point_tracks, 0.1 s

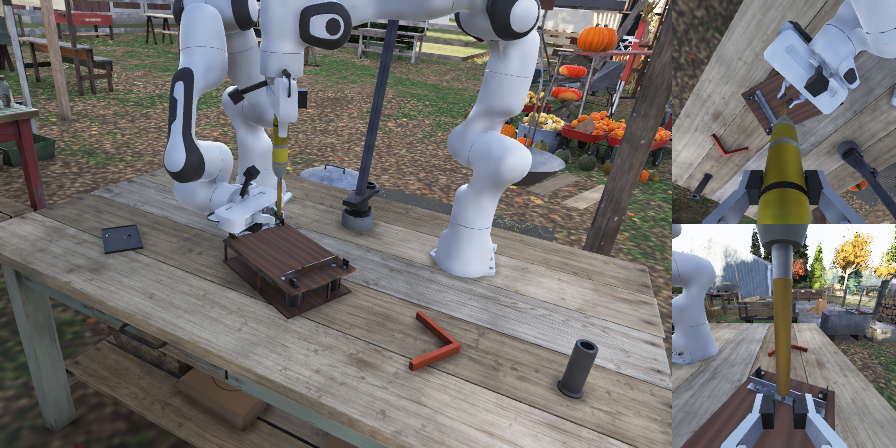R -144 -17 1080, 89 26 -38, -45 35 -82, 15. L -118 -206 986, -6 90 43, -25 -43 87, 34. Camera 648, 8 -90 -43
0: (232.4, 203.2, 1.125)
1: (277.6, 213.3, 1.094)
2: (269.4, 218.3, 1.066)
10: (280.7, 68.5, 0.935)
11: (278.2, 124.0, 1.009)
12: (281.8, 130.2, 0.963)

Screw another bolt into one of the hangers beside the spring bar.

0: (232.4, 203.2, 1.126)
1: (277.7, 213.3, 1.095)
2: (269.1, 218.5, 1.066)
10: (280.7, 67.6, 0.934)
11: (279.2, 125.1, 0.994)
12: (280.5, 127.4, 0.977)
